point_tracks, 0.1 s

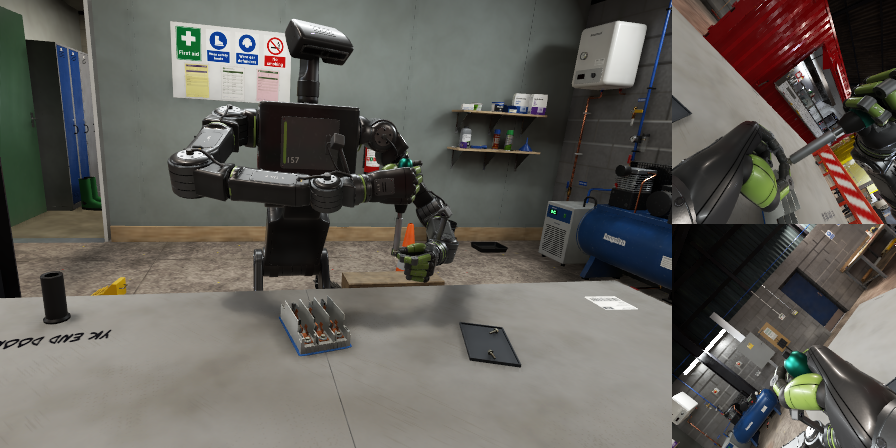R 178 -117 898, 59 -25 77, 81 7 -59, 0, tips 35 64 103, 20 38 68, 6 37 68, -9 33 63, -22 31 61. L 126 71 889, -95 -3 -30, -28 -26 92, 0, tips 18 -39 106, 19 -53 107, 7 -45 63, -10 -43 56, -22 -42 51. Base. Camera 441, 6 -97 -25
0: (388.7, 179.5, 0.805)
1: (410.4, 170.9, 0.904)
2: (418.6, 170.8, 0.892)
3: (0.035, 0.064, 0.103)
4: (0.020, 0.038, 0.068)
5: (0.006, 0.037, 0.068)
6: (-0.009, 0.033, 0.063)
7: (-0.022, 0.031, 0.061)
10: (439.2, 255.5, 0.924)
11: (390.0, 253.5, 0.898)
12: (393.7, 256.5, 0.879)
13: (0.018, -0.039, 0.106)
14: (0.019, -0.053, 0.107)
15: (0.007, -0.045, 0.063)
16: (-0.010, -0.043, 0.056)
17: (-0.022, -0.042, 0.051)
base: (0.000, 0.000, 0.000)

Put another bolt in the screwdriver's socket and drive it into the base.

0: (388.7, 180.0, 0.806)
1: (410.3, 171.0, 0.904)
2: (418.6, 170.9, 0.892)
3: (0.034, 0.064, 0.102)
4: (0.021, 0.046, 0.058)
5: (0.005, 0.045, 0.055)
6: (-0.011, 0.044, 0.053)
7: (-0.023, 0.041, 0.047)
10: (442.5, 257.7, 0.909)
11: (390.5, 253.0, 0.899)
12: (392.9, 256.1, 0.880)
13: (0.020, -0.055, 0.098)
14: (0.024, -0.035, 0.090)
16: (-0.010, -0.044, 0.056)
